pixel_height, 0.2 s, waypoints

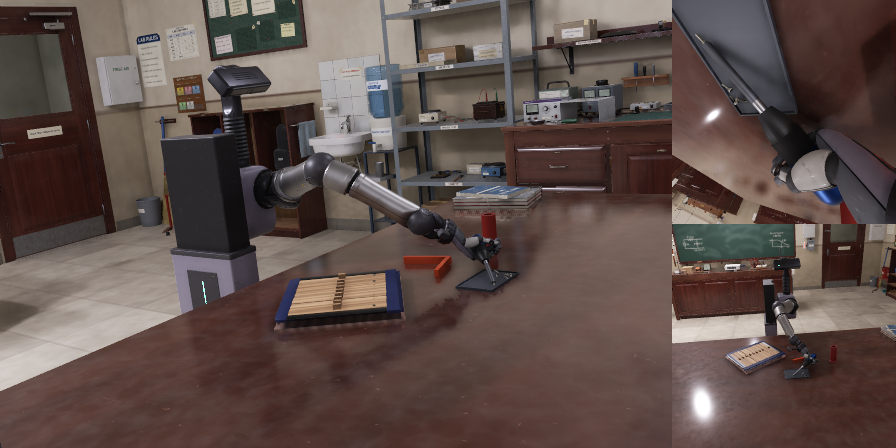R 359 462 1767, 98 -12 -14, 15 96 25, 0, tips 13 41 102, 18 48 103, 4 35 102, -10 46 101. Base. Camera 526, -2 20 98, 99 11 0

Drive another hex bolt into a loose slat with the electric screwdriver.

R500243065501507501500t499508497i500493498m500497498r500500500 B500500500
